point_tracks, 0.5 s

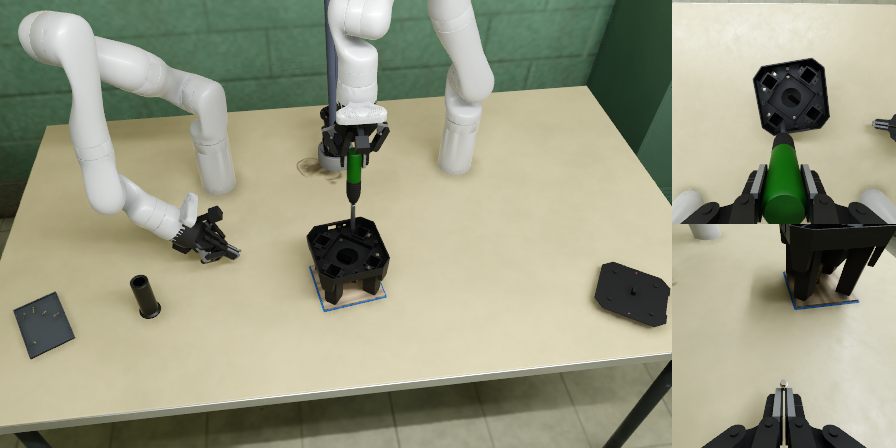R -251 64 1399, 71 42 57, 11 73 -68, 2. L 38 -135 1213, -1 68 73, -99 8 -8, 31. Camera 1121, -1 -68 -73
0: (184.5, 229.1, 1.331)
1: (228.2, 246.7, 1.406)
2: (228.1, 253.8, 1.392)
10: (355.3, 107.7, 1.125)
11: (341.2, 157.3, 1.211)
12: (365.8, 155.5, 1.215)

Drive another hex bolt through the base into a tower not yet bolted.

0: (184.5, 229.1, 1.331)
1: (228.2, 247.0, 1.406)
2: (228.1, 253.5, 1.392)
10: (355.3, 110.1, 1.129)
11: (343.5, 159.1, 1.215)
12: (363.4, 157.7, 1.218)
